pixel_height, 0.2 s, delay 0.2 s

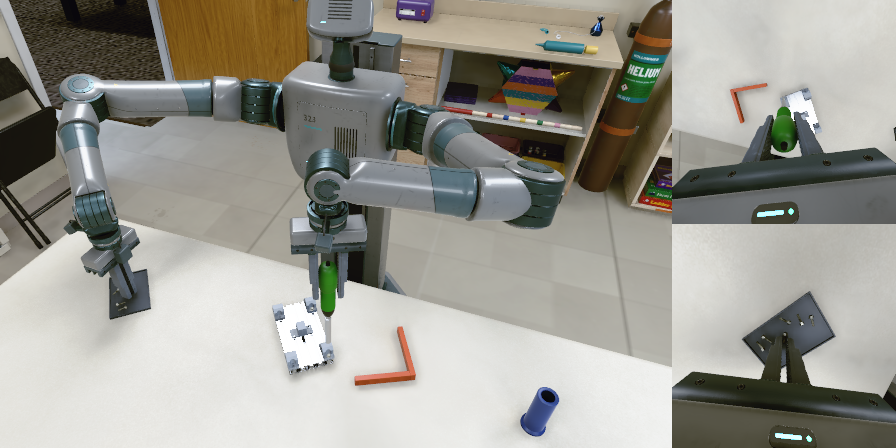R -522 867 803, 1 100 1, 37 -1 93, 9. L -11 651 606, 0 100 0, -100 0 -9, 36. Base. Camera 889, 0 63 78, 100 -1 0

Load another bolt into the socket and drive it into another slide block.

R128292015500500500501 L327289239500500500490 B500500500
